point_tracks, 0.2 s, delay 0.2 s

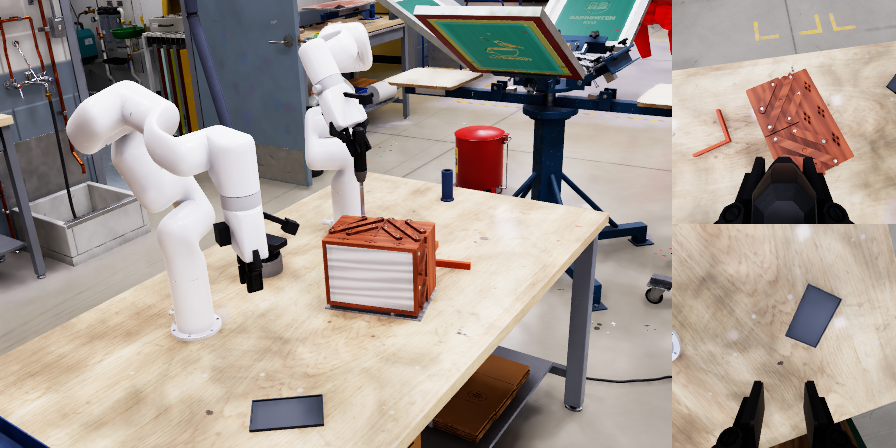R -167 101 1378, 6 92 39, 43 33 -84, 34. L 55 -200 1766, 43 90 -3, -71 31 -63, 32. Camera 907, -7 -92 -39
0: (242.4, 217.9, 1.332)
1: (245.0, 269.2, 1.401)
2: (254.2, 280.0, 1.356)
10: (336.3, 100.1, 1.770)
11: (349.6, 145.7, 1.750)
12: (363.9, 140.6, 1.782)

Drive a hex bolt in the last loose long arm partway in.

10: (336.3, 100.2, 1.770)
11: (354.1, 144.2, 1.760)
12: (359.6, 142.2, 1.772)
